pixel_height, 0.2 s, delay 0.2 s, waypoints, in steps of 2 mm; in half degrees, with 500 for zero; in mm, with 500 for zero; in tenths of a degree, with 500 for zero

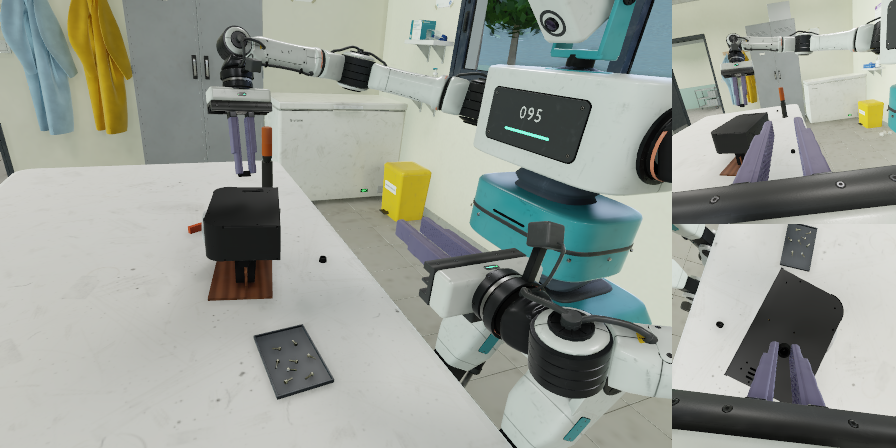R -180 256 830, 13 94 -32, -89 -4 -46, 17. L 130 233 514, -35 0 94, 94 0 35, 30. Base. Camera 1257, 3 41 91, 100 -6 0

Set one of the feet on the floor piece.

R231168495520498509483 L415228512499500499500 B500500500
